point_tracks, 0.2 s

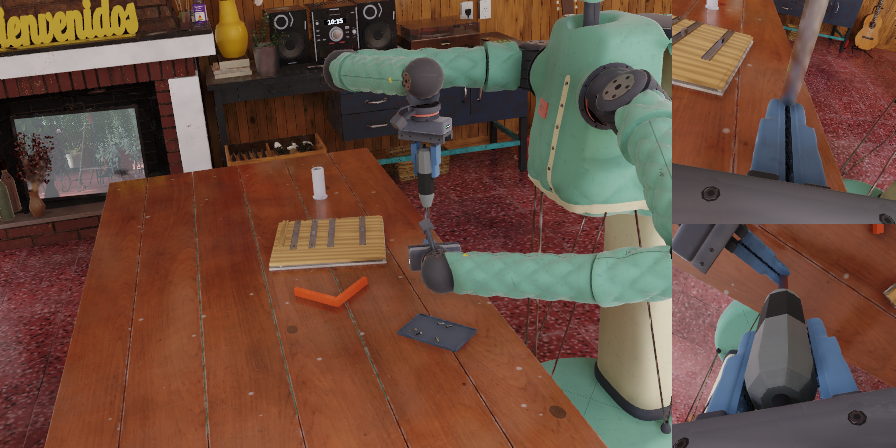R 203 -121 1708, 8 92 39, -82 -16 54, 34. L 216 47 1767, -1 -25 97, 100 -9 -1, 2. Camera 1659, -8 -92 -39
0: (423.6, 117.1, 1.661)
1: (436.2, 170.6, 1.694)
2: (414.9, 167.7, 1.723)
10: (435.1, 258.5, 1.651)
11: (432.8, 242.9, 1.767)
12: (423.4, 243.7, 1.767)

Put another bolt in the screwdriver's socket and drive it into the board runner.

0: (423.7, 115.9, 1.660)
1: (429.3, 168.5, 1.702)
2: (421.3, 167.4, 1.713)
10: (435.2, 258.3, 1.650)
11: (432.5, 242.4, 1.766)
12: (423.9, 243.1, 1.766)
